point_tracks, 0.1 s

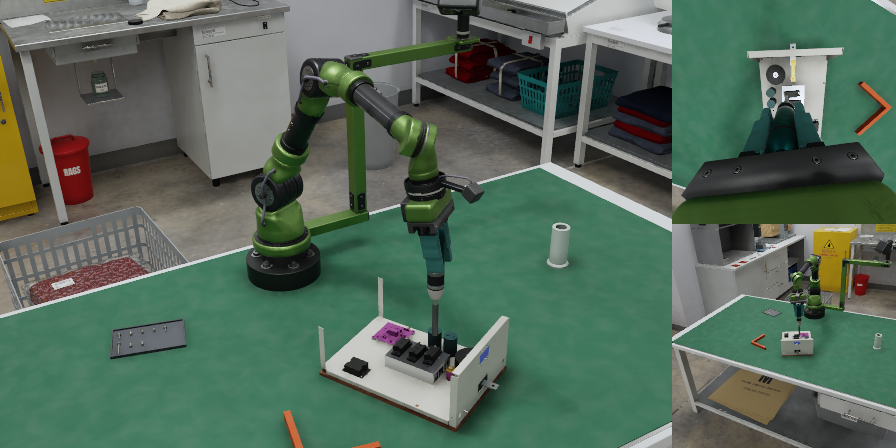R 177 61 1306, 21 90 38, -45 43 -78, 31. Camera 905, -4 -89 -46
0: (426.7, 194.8, 1.260)
1: (443.2, 252.1, 1.326)
2: (433.1, 266.0, 1.286)

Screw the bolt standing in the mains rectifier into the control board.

0: (427.2, 193.9, 1.261)
1: (440.5, 255.5, 1.314)
2: (436.3, 261.0, 1.298)
